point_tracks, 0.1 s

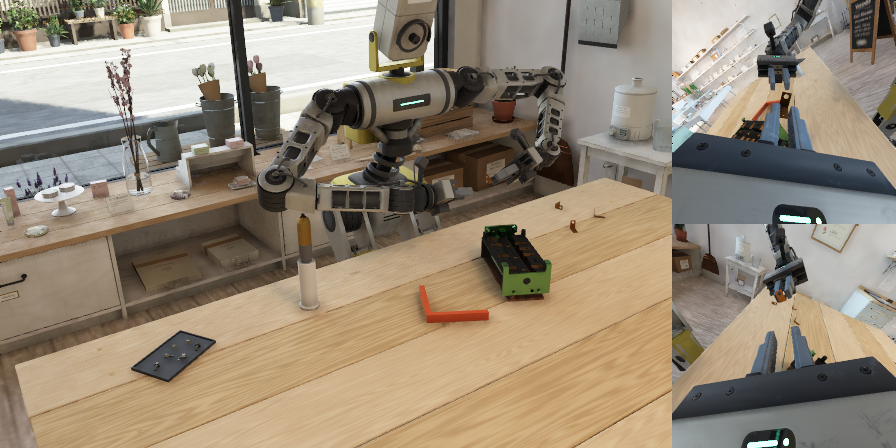R 318 -75 1635, 81 -9 58, 54 -29 -79, 22. L 420 -120 1713, -78 37 -51, -36 42 84, 13. Base. Camera 760, -5 -92 -40
0: (427.7, 195.9, 1.565)
1: (457.1, 195.6, 1.651)
2: (468.6, 190.2, 1.618)
10: (525.1, 162.4, 1.774)
11: (492.6, 180.0, 1.726)
12: (499.7, 174.0, 1.699)
base: (0.000, 0.000, 0.000)

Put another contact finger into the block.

0: (429.4, 196.4, 1.577)
1: (459.6, 193.6, 1.660)
2: (470.3, 187.4, 1.627)
10: (521.5, 164.1, 1.772)
11: (490.2, 178.0, 1.715)
12: (494.9, 174.5, 1.698)
